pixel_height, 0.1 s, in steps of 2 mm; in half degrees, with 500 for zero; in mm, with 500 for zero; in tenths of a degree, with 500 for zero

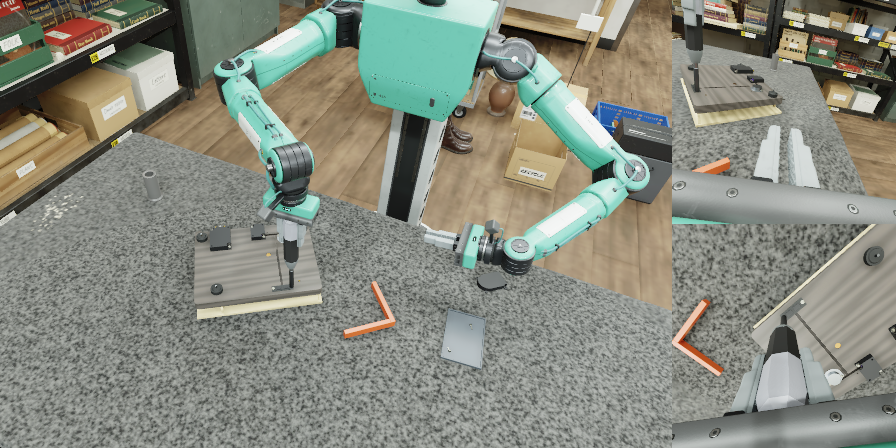R -56 762 739, 0 100 -1, -95 0 32, 32. L 283 824 825, -90 14 40, 40 -2 92, 9. Base. Camera 1751, 4 69 72, 100 -6 0

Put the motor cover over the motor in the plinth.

R291237495501500500490 L429235464500500500501 B500500500
